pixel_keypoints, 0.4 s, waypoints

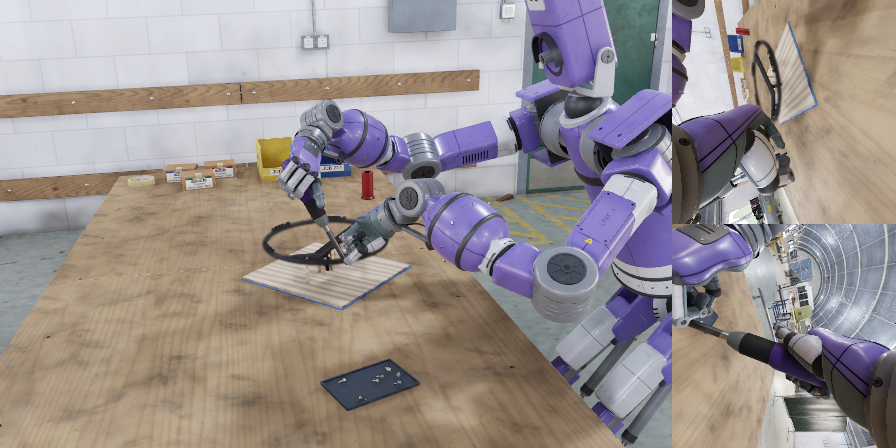R -104 -40 1253, -59 81 -9, 27 9 -96, 0, tips 66 95 79, 21 39 86, 5 32 75, -11 26 59. L 12 75 1296, -75 66 8, 3 15 -99, 4, tips 17 -33 106, 18 -61 108, 6 -44 74, -10 -41 66. Base. Camera 646, -4 -95 -32

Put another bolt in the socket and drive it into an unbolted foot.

R481387499443462500445463500t498500501i500500492m501503491r500504494 L554494500508556498508551502t500500500i500501500m499500500r500500500 B500500500
